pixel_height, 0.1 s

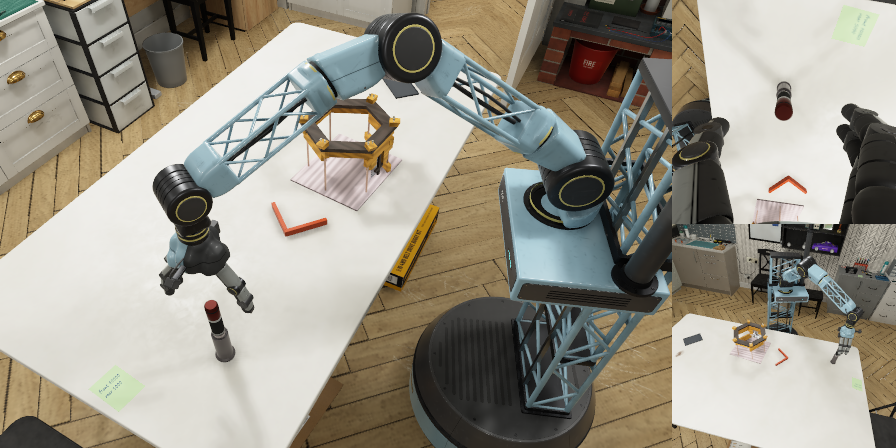R -262 909 653, 0 100 0, -92 0 40, 149, tips 0 -88 176, 30 85 178, 0 85 178, -30 123 158. Base. Camera 1154, 0 73 68, 100 0 0

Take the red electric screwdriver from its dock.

R212299211500500500482t500511500i500490500m500490500r500502498 B500500500
